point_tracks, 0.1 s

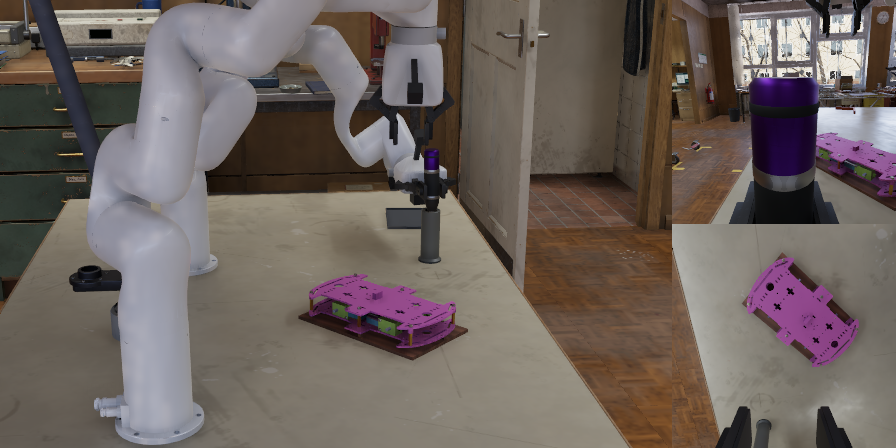R 127 -159 1711, -1 95 32, -100 -1 2, 45. L 195 -71 2059, 18 28 -94, -98 8 -17, 31. Camera 709, 0 -95 -30
0: (412.1, 58.7, 1.673)
1: (429.2, 129.5, 1.711)
2: (390.8, 129.1, 1.712)
10: (415.4, 174.6, 2.173)
11: (418.5, 189.3, 2.055)
12: (442.5, 187.4, 2.064)

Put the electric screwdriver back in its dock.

0: (412.1, 58.7, 1.673)
1: (429.1, 129.5, 1.711)
2: (390.7, 129.0, 1.712)
10: (415.3, 177.4, 2.174)
11: (421.2, 191.9, 2.058)
12: (439.7, 190.5, 2.065)
